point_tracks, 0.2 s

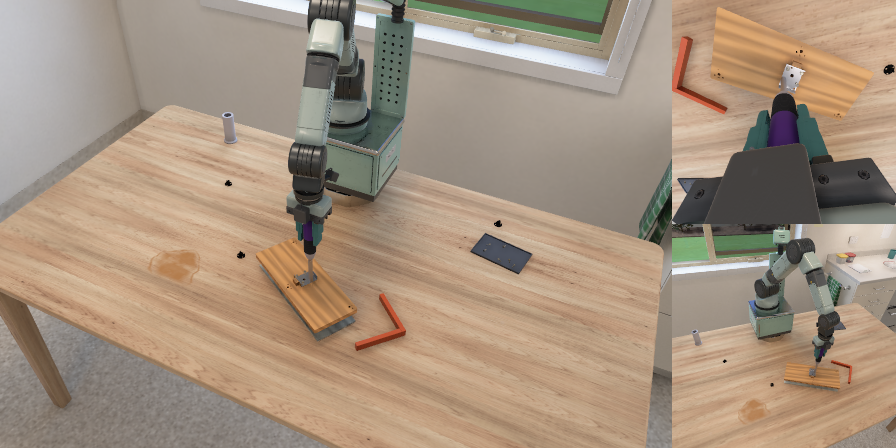R -63 30 1405, -1 75 66, -90 -30 33, 31. Camera 1160, 1 -75 -66
0: (307.9, 196.3, 1.326)
1: (318.2, 238.6, 1.397)
2: (299.6, 232.2, 1.413)

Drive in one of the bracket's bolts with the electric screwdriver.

0: (308.1, 196.8, 1.328)
1: (312.6, 236.9, 1.404)
2: (305.3, 234.3, 1.411)
